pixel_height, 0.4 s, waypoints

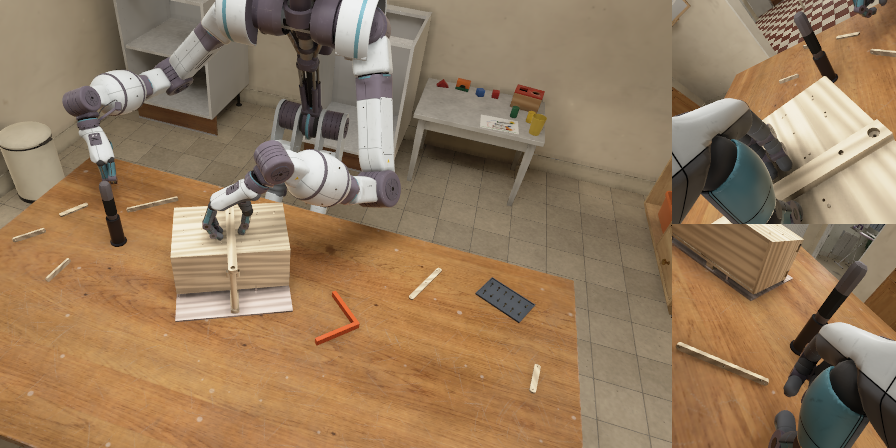R -631 1062 1377, 9 100 4, 37 0 -93, 9, tips 24 38 133, 26 79 135, 8 55 93. L -205 968 1063, 1 100 -5, 98 0 19, 38, tips 22 -29 153, 30 -87 155, 6 -87 154. Base. Camera 1150, 6 65 75, 100 -8 0

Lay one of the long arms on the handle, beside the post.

R112177088500500500499t500500500i500500500m500500500 L236218227500500500499t500500500i500500500m500500500 B500500500
